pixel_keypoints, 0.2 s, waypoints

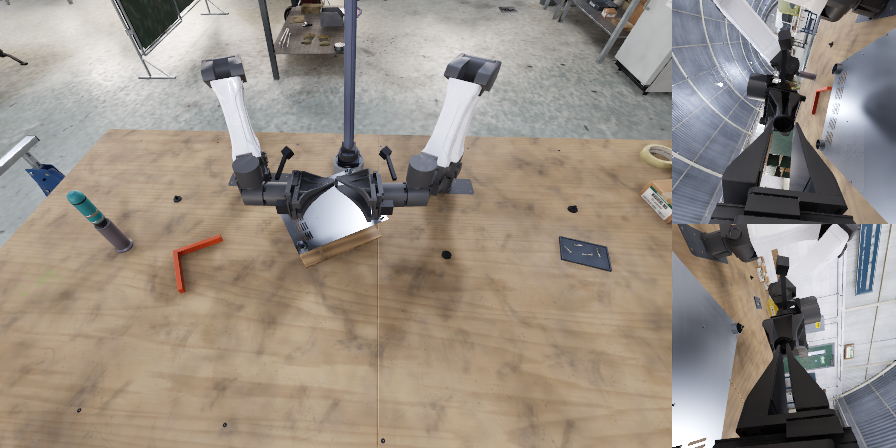R -16 -100 747, 100 4 -6, -3 -62 -78, 7. L 13 -99 745, -100 3 1, 2 62 78, 27. Camera 719, -4 -62 -78

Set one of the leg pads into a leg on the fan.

R444435500493441496492432504 L554435500504446496504428503
